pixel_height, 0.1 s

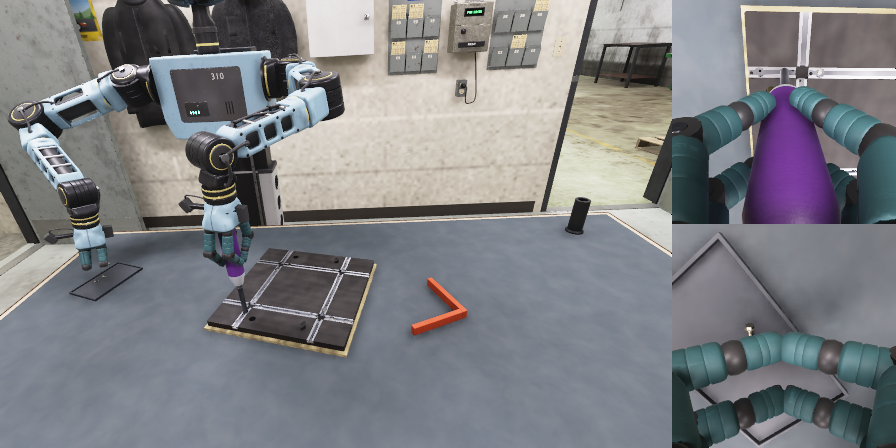R -675 521 798, -10 99 -6, -53 0 85, 0, tips 19 -6 108, 19 5 107, -19 5 108, -19 -5 108. L -229 382 606, -3 100 3, 27 -3 96, 7, tips 22 11 130, 19 -13 130, -19 -5 128, -19 7 128. Base. Camera 548, -2 46 89, 100 5 0

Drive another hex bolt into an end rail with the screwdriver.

R097269026t500506495i500492493m500490492r500510492 L232259163500501500493t496488494i500520490m500514492r500485493 B500500500
